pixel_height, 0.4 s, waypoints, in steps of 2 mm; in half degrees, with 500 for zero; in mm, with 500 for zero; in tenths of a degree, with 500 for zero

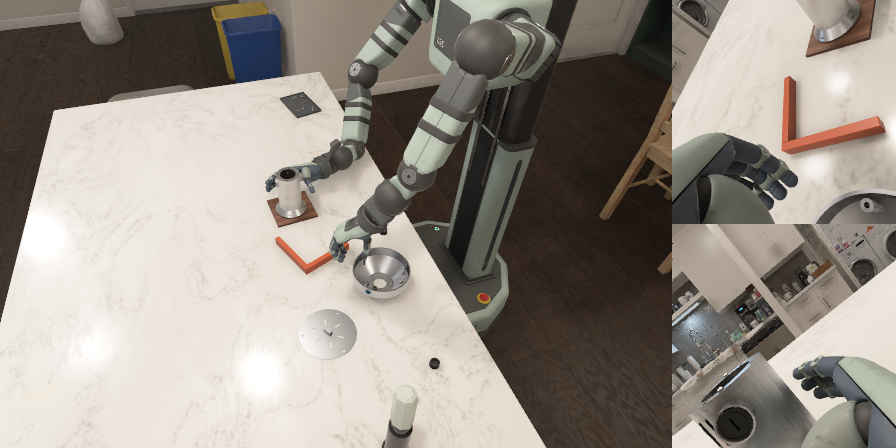R -125 778 926, -23 0 -97, -97 0 23, 81, tips 13 -21 98, 18 101 97, 3 101 98, -11 103 94. L 35 760 683, 13 99 -3, 97 -13 -22, 34, tips 13 -16 104, 18 -62 105, 3 -63 105, -10 -63 102. Base. Camera 1613, 0 70 71, 100 1 0

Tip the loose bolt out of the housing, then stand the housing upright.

R286192418t500497499i500500500m500499500r500499501 L353252426t500500500i500500500m500501500r500500500 B500500500
